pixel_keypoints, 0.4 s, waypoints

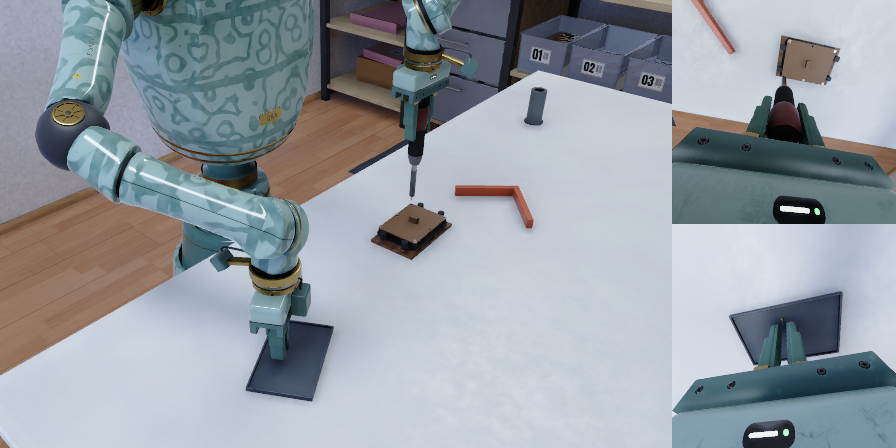R -82 179 922, 0 83 55, 18 -54 82, 10. L 149 -173 1156, -1 83 55, -66 41 -63, 34. Base. Camera 1446, 0 -83 -55

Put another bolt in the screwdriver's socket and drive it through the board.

R440591503441697501447673505 L585262499573363502587351497 B500500500
